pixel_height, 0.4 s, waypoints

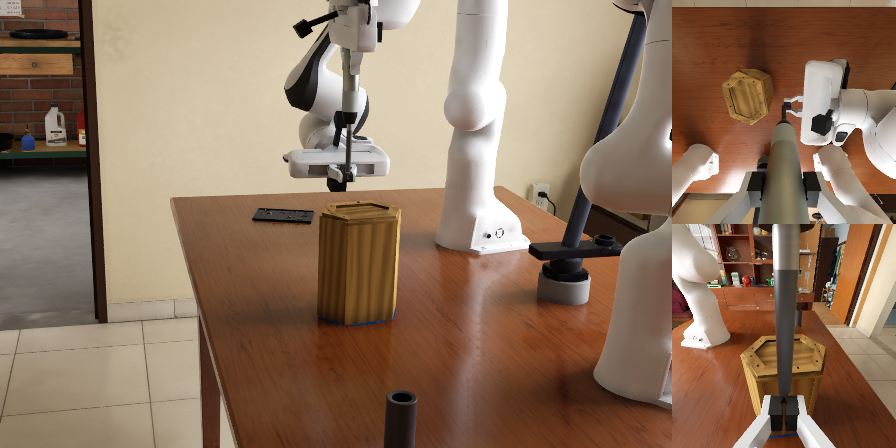R 32 394 1610, 24 15 -96, -97 -1 -25, 2. L 33 183 1599, 0 100 -1, -25 0 97, 31. Camera 626, 1 29 96, 100 -3 0

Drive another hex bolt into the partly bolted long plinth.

R345173237493500498502 L350066441500500500490
